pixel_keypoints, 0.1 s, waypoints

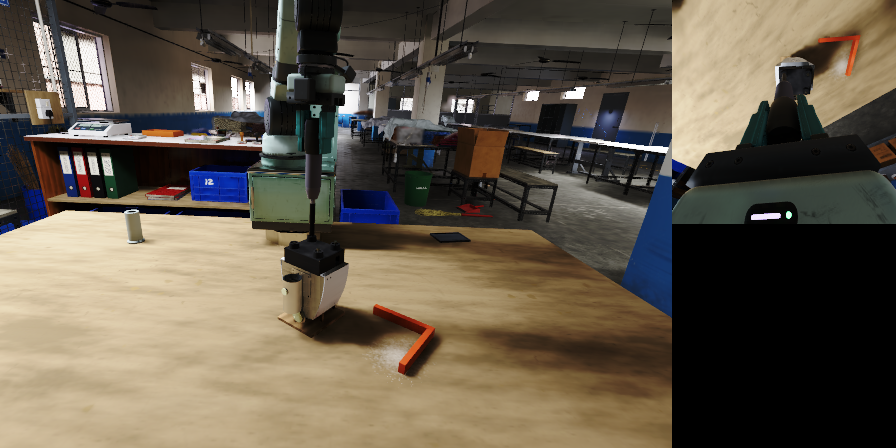R -40 -147 639, -5 94 33, 87 20 -46, 37. Camera 413, 4 -95 -32

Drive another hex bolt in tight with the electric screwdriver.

R479281501473383489482386515
